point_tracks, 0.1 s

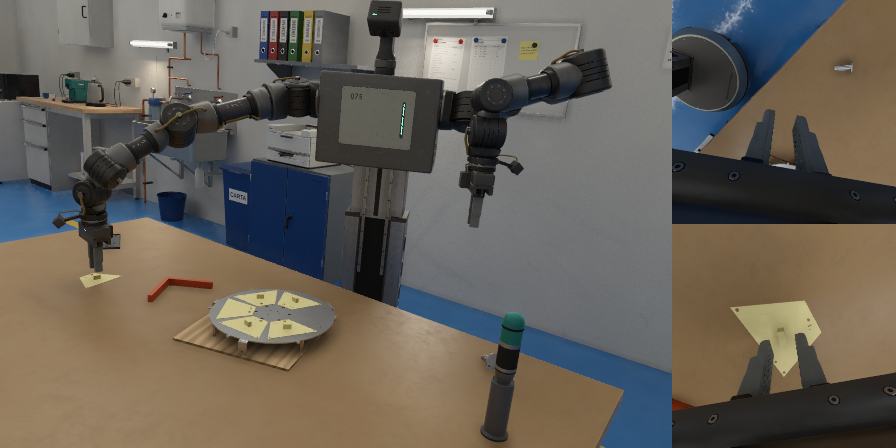R -661 114 1491, -7 96 27, -68 -25 69, 26. L 325 -8 1280, -8 96 25, -10 24 -97, 22. Base. Camera 1353, 7 -96 -26
0: (92.9, 222.7, 1.459)
1: (98.1, 267.1, 1.476)
2: (92.0, 262.1, 1.507)
10: (480.2, 169.5, 1.250)
11: (473.8, 221.8, 1.260)
12: (471.2, 217.7, 1.301)
base: (0.000, 0.000, 0.000)

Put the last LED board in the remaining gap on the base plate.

0: (93.0, 225.6, 1.461)
1: (98.2, 269.9, 1.478)
2: (92.1, 264.9, 1.509)
10: (480.3, 169.5, 1.250)
11: (473.9, 221.9, 1.260)
12: (471.3, 217.7, 1.300)
